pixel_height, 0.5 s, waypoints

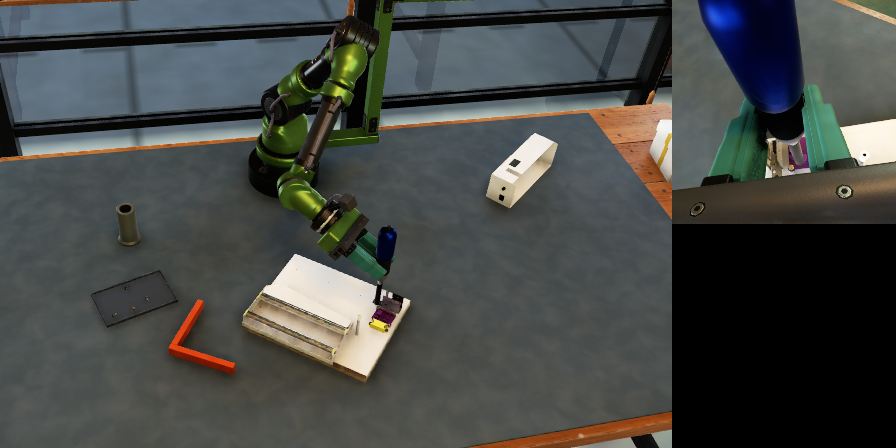R 164 1084 1066, 79 46 -40, -45 0 -89, 29. Camera 1243, 5 68 73, 100 -7 0

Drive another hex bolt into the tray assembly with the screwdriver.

R377261167500500500490
